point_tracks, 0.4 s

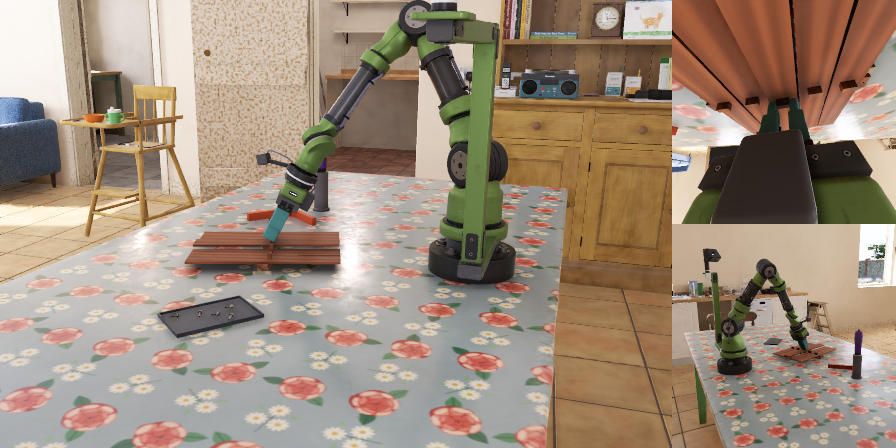R -137 18 1355, -47 85 23, 1 27 -96, 17. Camera 426, 0 -96 -27
0: (296.2, 182.7, 1.327)
1: (271.4, 229.0, 1.372)
2: (269.9, 233.8, 1.337)

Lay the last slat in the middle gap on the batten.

0: (296.4, 185.9, 1.328)
1: (271.3, 233.2, 1.365)
2: (270.5, 235.8, 1.346)
